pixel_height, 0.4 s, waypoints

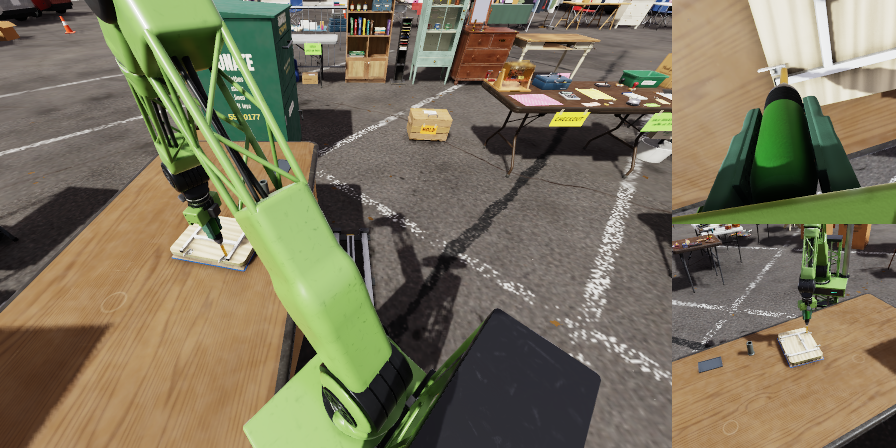R -405 624 582, 0 100 0, 20 0 98, 33. Base. Camera 790, 0 71 71, 100 0 0

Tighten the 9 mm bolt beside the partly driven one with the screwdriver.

R211234171500499500468 B500500500
